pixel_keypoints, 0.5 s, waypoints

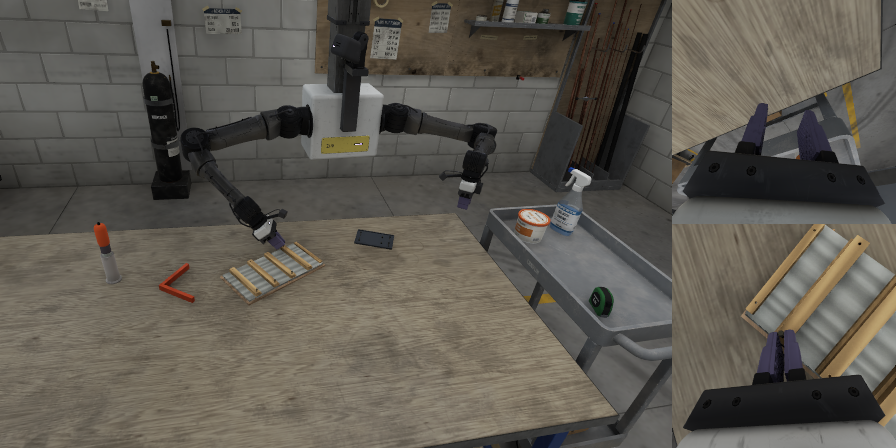R -208 70 1584, 59 69 41, 2 50 -87, 6. L 494 -81 1669, -6 84 54, 45 -46 77, 39. Base. Camera 969, 6 -84 -54

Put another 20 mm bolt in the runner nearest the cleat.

R418497504443526498442530504 B500500500
